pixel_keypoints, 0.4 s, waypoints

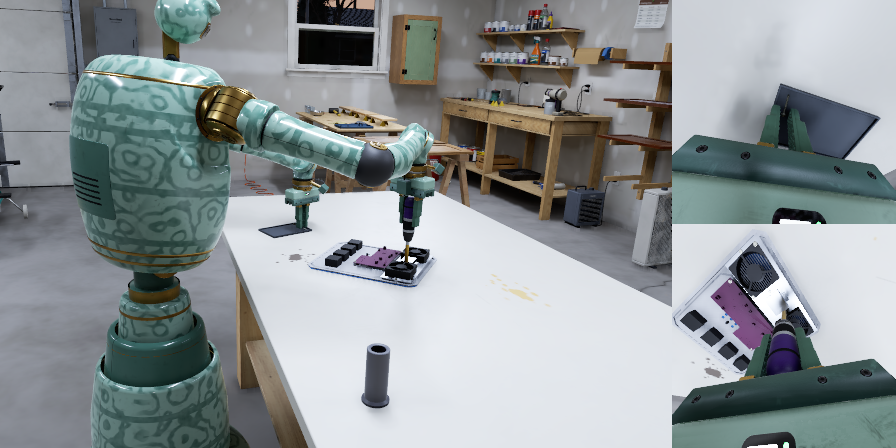R 193 -10 1501, -4 96 29, 70 23 -67, 32. L -113 0 1886, -3 96 29, -72 17 -67, 13. Base. Camera 557, 4 -96 -28

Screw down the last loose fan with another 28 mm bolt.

R575428500569493493575496507 L466446501462500502468498499 B500500500
